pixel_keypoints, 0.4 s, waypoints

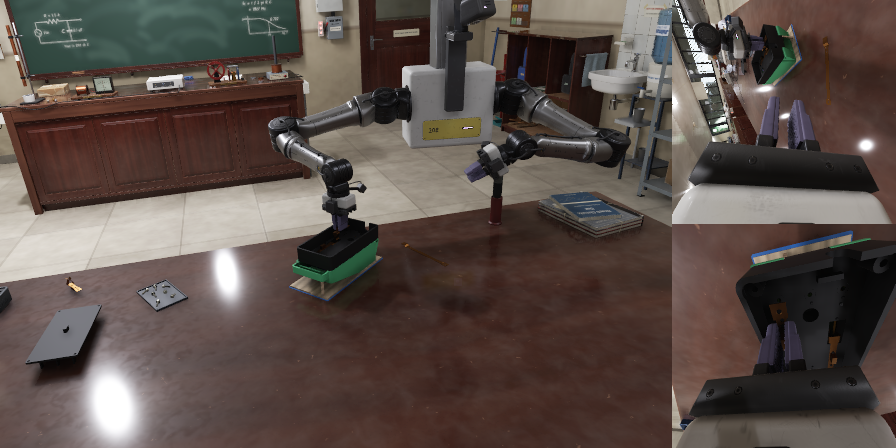R 14 3 1601, 6 91 40, 80 19 -57, 7. L 419 -153 1581, -84 51 19, 54 77 35, 15. Base. Camera 779, -6 -91 -41

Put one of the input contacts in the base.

R501452503501505502506506505 L667395500635432500630418500 B500500500
